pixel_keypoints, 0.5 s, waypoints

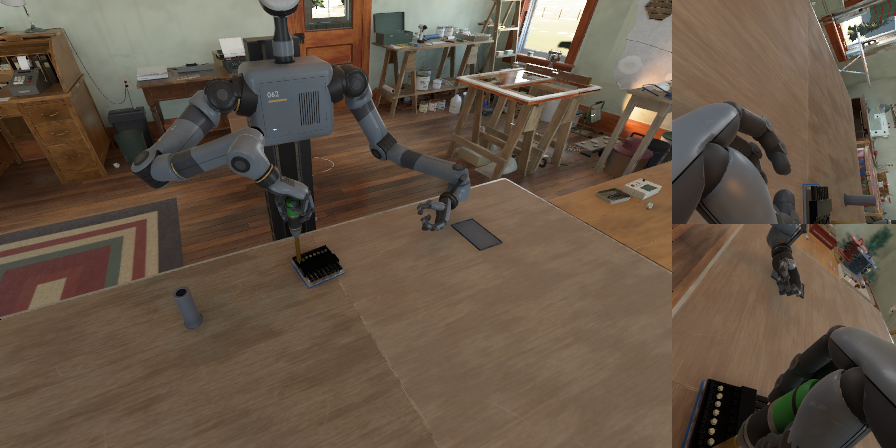R -107 -23 904, 2 81 59, 99 -10 11, 26, tips 17 16 124, 25 59 125, 6 59 125, -14 43 56. L 266 -22 1053, -97 5 -25, -15 -91 38, 5, tips 18 -31 107, 25 -61 109, 6 -44 75, -13 -41 67. Base. Camera 722, -2 -80 -60

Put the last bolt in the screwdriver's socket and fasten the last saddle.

R456429503455487504467486502t503531492i499485494m500486493r500500500 L614486500580485498582492502t500499501i500501500m500500500r500500500 B500500500
